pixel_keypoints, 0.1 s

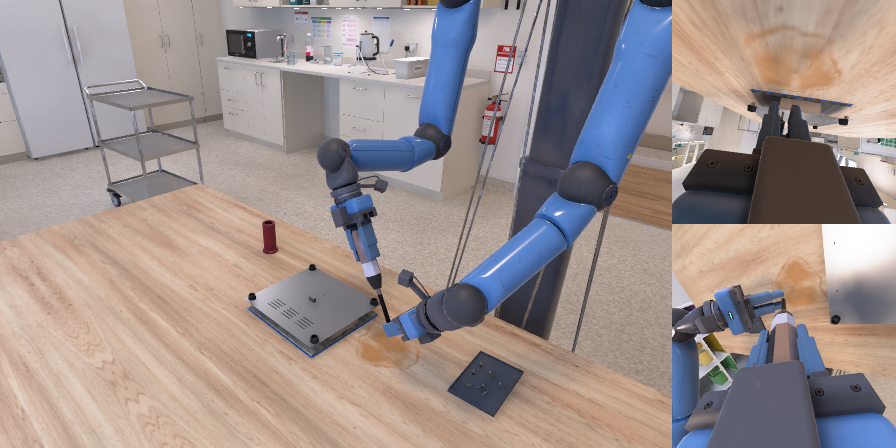R 67 65 979, 31 95 4, -54 15 83, 33. L 124 223 975, -46 36 81, -78 28 -56, 14. Base. Camera 694, 0 -90 -44

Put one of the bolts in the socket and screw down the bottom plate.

R512463500535539504523543496 L590636501550657501561648501 B500500500
